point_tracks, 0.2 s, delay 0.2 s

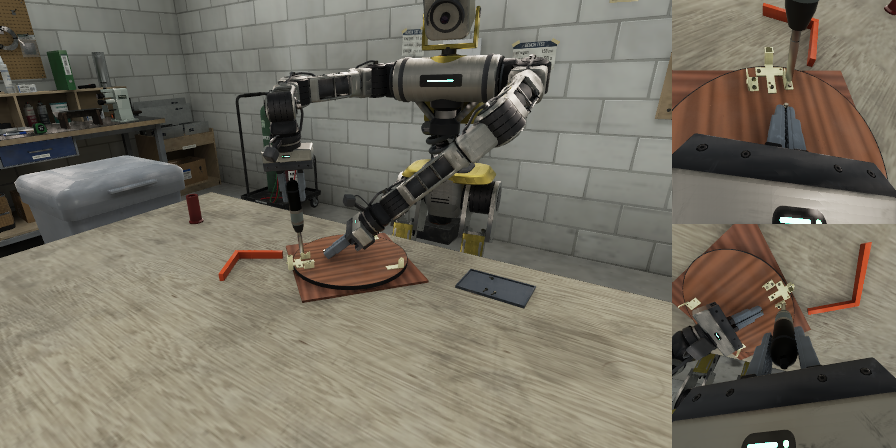R -100 -67 953, 8 87 48, -100 5 8, 30. L -16 73 1022, -76 59 27, 6 -36 93, 2. Base. Camera 481, -4 -93 -37
0: (286.0, 146.2, 0.895)
1: (303.3, 194.2, 0.951)
2: (282.8, 195.3, 0.955)
10: (365.4, 224.1, 0.990)
11: (329.0, 249.8, 1.032)
12: (328.4, 253.4, 1.012)
base: (0.000, 0.000, 0.000)

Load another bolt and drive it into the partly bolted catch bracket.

0: (285.6, 143.7, 0.893)
1: (300.4, 192.7, 0.946)
2: (283.7, 193.5, 0.949)
10: (365.8, 229.7, 0.998)
11: (330.8, 255.9, 1.043)
12: (330.3, 259.4, 1.024)
